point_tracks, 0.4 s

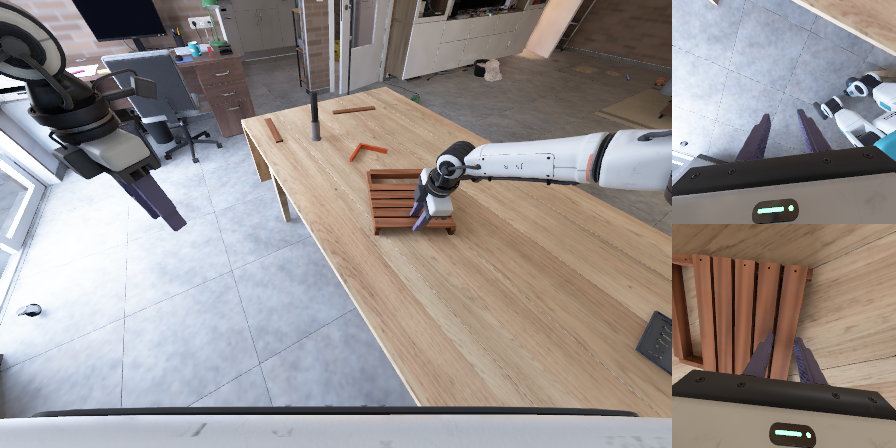R 248 -11 691, 0 46 89, 1 89 -46, 40. L -316 -14 417, 0 64 77, 87 37 -31, 50. Base. Head 0 50. Camera 568, 0 -64 -77
0: (430.1, 197.3, 0.585)
1: (413.7, 210.9, 0.705)
2: (417.0, 228.0, 0.678)
10: (117.1, 160.4, 0.325)
11: (177.5, 222.6, 0.406)
12: (153.5, 208.9, 0.428)
base: (0.000, 0.000, 0.000)
head: (-0.001, 0.873)

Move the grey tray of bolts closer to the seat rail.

0: (431.3, 189.9, 0.573)
1: (414.6, 206.0, 0.693)
2: (418.9, 224.7, 0.659)
10: (117.2, 160.5, 0.325)
11: (177.7, 222.7, 0.406)
12: (153.7, 209.0, 0.428)
